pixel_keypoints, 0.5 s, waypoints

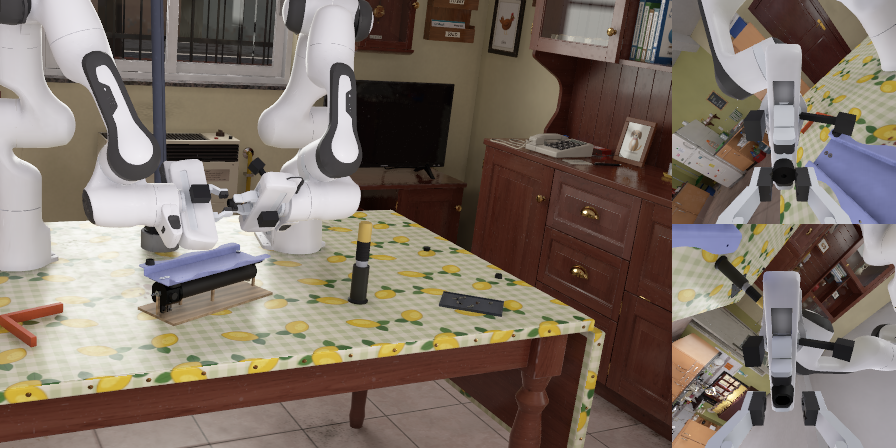R -236 -44 1780, 89 -4 45, -24 -88 41, 30. L -211 -44 1791, -90 4 -44, -37 48 80, 19. Camera 699, 9 -96 -27

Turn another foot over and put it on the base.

R333469500389474503387461497 L452466500399472496402464504
